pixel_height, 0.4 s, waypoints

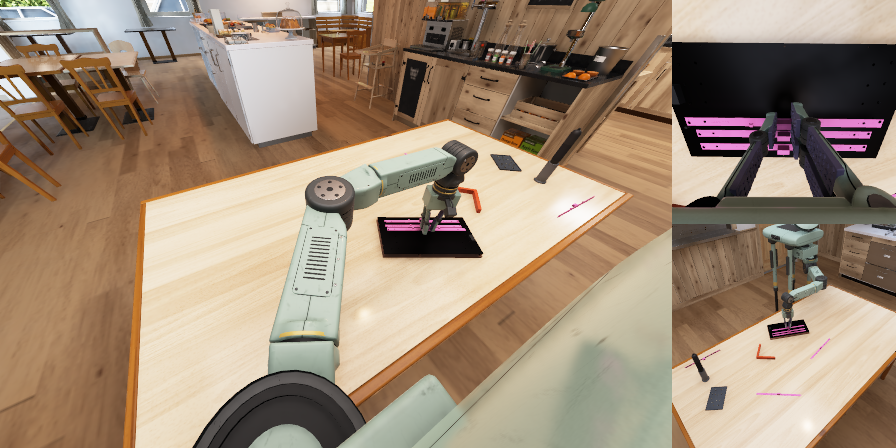R 305 527 514, 0 100 -1, -100 0 0, 17. Base. Head -30 45. Camera 579, 0 71 71, 100 0 0

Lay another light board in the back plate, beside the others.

R427227046499500500494 B500500500
